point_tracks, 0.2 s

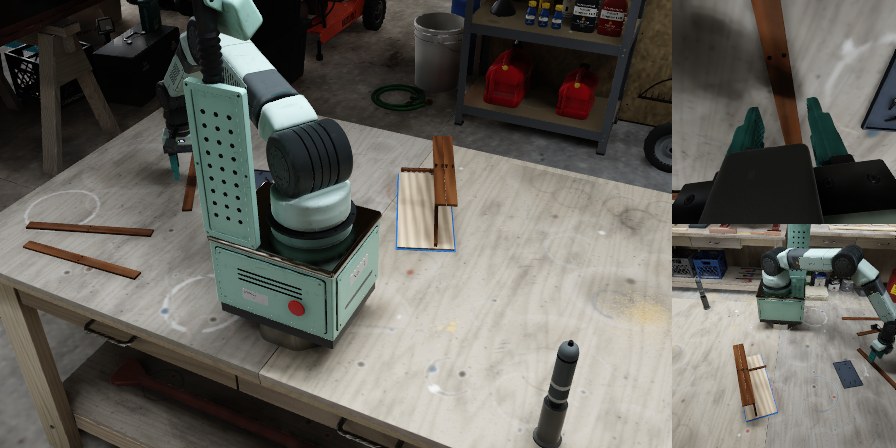R -379 -130 1831, 1 82 58, 100 -6 6, 46. Camera 1003, -1 -81 -58
0: (180.6, 130.5, 1.762)
1: (174.0, 172.9, 1.829)
2: (200.0, 171.5, 1.833)

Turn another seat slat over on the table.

0: (180.6, 137.4, 1.746)
1: (175.7, 179.8, 1.813)
2: (198.3, 178.6, 1.817)
